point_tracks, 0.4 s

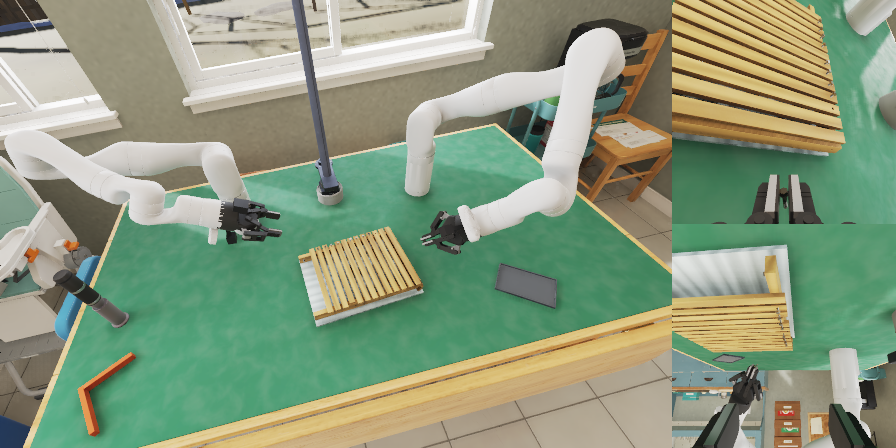R -175 -1 863, 89 16 42, -20 -70 69, 62. L 272 44 890, -63 33 71, -26 -94 21, 6. Camera 795, -10 -69 -72
0: (228.3, 215.4, 0.813)
1: (273.6, 233.3, 0.835)
2: (271.9, 212.8, 0.892)
10: (467.8, 224.7, 0.805)
11: (427.6, 233.9, 0.893)
12: (430.6, 242.6, 0.887)

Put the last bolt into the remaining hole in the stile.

0: (228.3, 215.4, 0.813)
1: (273.6, 233.3, 0.835)
2: (271.9, 212.8, 0.891)
10: (438.5, 218.9, 0.850)
11: (399.1, 222.6, 0.926)
12: (398.7, 230.2, 0.914)
